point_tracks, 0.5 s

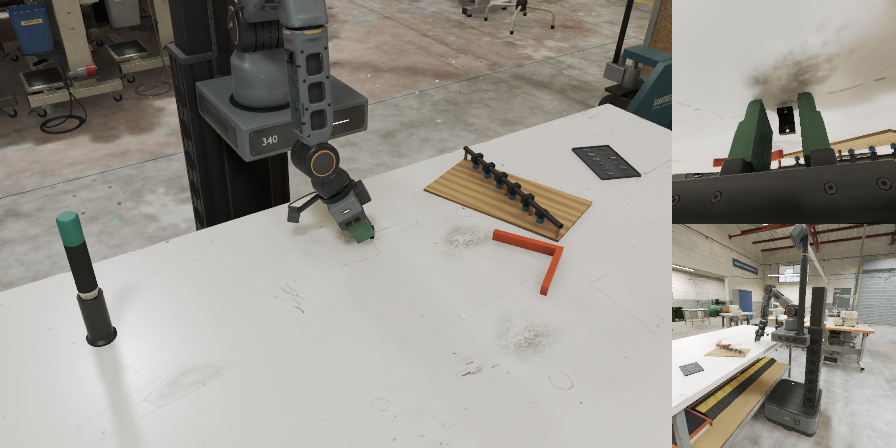R 50 10 1243, 47 68 56, -17 -56 81, 25. Base. Camera 732, -1 -82 -57
0: (331.9, 183.9, 1.175)
1: (363.2, 234.6, 1.225)
2: (358.6, 221.5, 1.261)
base: (0.000, 0.000, 0.000)

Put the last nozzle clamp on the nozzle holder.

0: (345.4, 175.5, 1.171)
1: (363.5, 232.2, 1.222)
2: (358.9, 219.2, 1.259)
